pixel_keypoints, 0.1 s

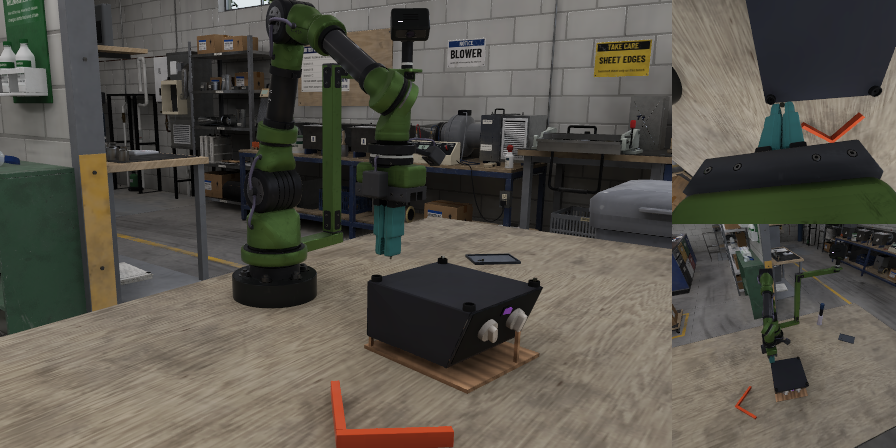R 78 33 878, -2 98 19, 73 14 -67, 6. Camera 378, 0 -98 -20

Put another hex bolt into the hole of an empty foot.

R538421484538536499550540503
